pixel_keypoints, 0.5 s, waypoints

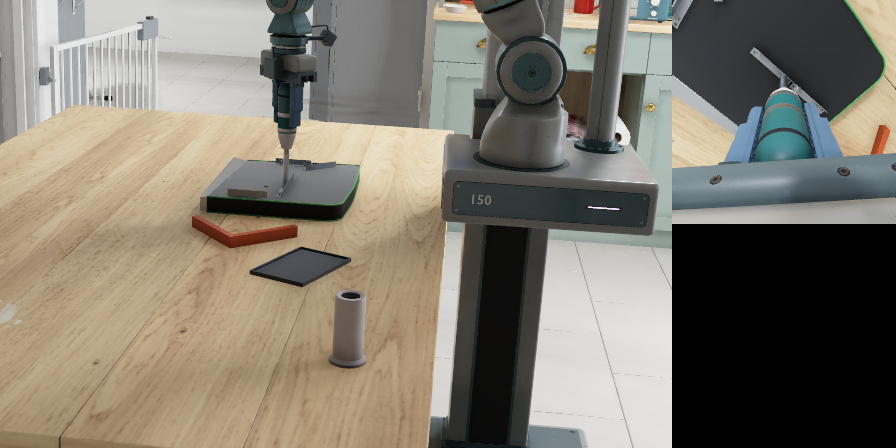R -90 -196 2067, -4 96 29, 65 24 -72, 36. Base. Camera 581, 4 -96 -29

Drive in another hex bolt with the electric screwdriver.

R452246500443339499458346502 B501500500
